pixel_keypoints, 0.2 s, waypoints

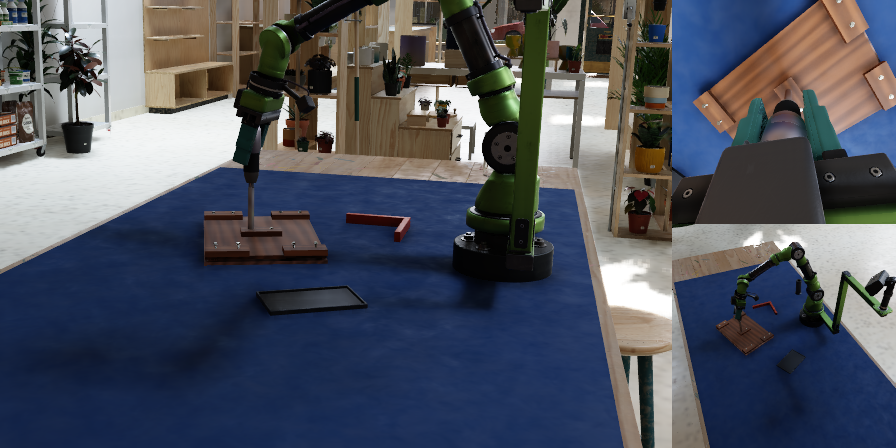R -164 -126 1678, -30 91 30, 30 -20 93, 37. Camera 434, 2 -97 -23

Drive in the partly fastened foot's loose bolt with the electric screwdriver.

R428309501408402511413400491
